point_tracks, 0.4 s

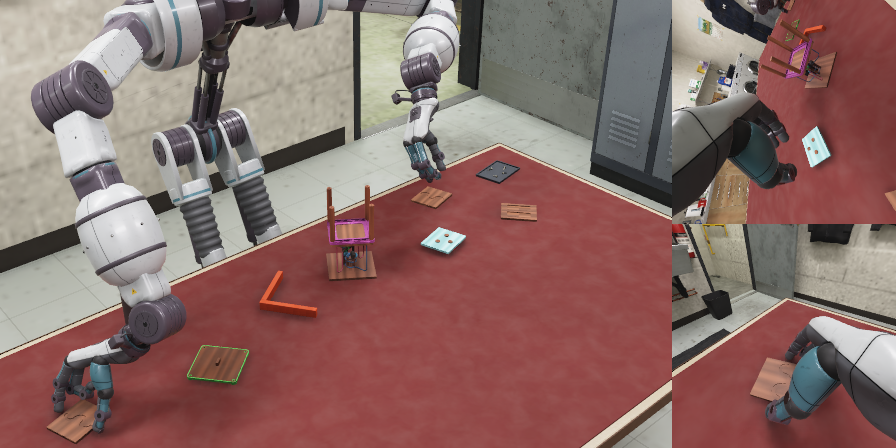R -489 359 1679, -24 97 8, -85 -25 47, 57, tips 22 5 153, 22 110 155, 8 55 93. L 247 -136 2193, 47 86 22, 46 -44 77, 40, tips 21 -28 153, 30 -89 154, 6 -88 155. Base. Camera 1180, -2 -86 -51
0: (91.6, 351.3, 1.669)
1: (92.5, 418.7, 1.661)
2: (63.8, 404.7, 1.697)
3: (0.022, 0.005, 0.153)
4: (0.022, 0.110, 0.155)
5: (0.008, 0.055, 0.093)
10: (412.6, 125.7, 2.167)
11: (438.8, 163.5, 2.216)
12: (429.6, 173.2, 2.170)
13: (0.021, -0.028, 0.153)
14: (0.030, -0.089, 0.154)
15: (0.006, -0.088, 0.155)
base: (0.000, 0.000, 0.000)

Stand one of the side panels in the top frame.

0: (91.6, 351.4, 1.669)
1: (89.2, 417.2, 1.665)
2: (67.1, 406.4, 1.693)
3: (0.022, 0.018, 0.153)
4: (0.022, 0.096, 0.154)
13: (0.022, -0.028, 0.153)
14: (0.030, -0.089, 0.155)
15: (0.006, -0.089, 0.155)
